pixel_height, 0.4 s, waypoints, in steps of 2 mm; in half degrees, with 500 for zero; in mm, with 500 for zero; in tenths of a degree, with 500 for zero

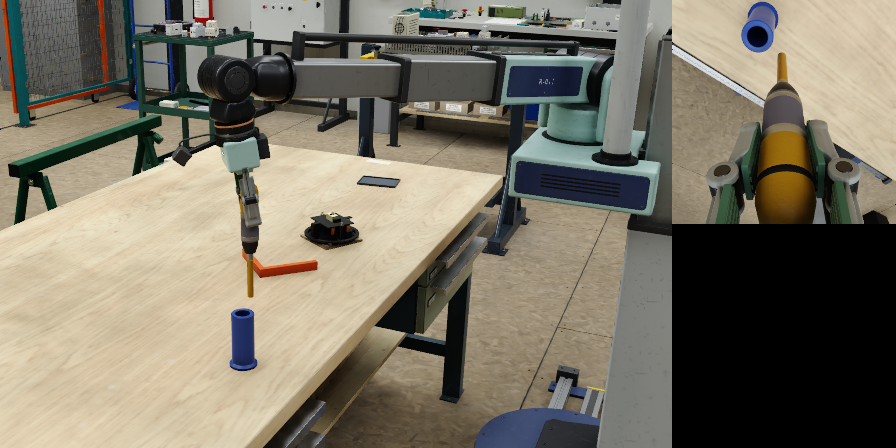R -133 464 1344, 15 99 4, -27 0 96, 30. Base. Camera 1488, 1 34 94, 100 -2 0

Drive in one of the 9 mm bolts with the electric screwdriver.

R282185511500500500470
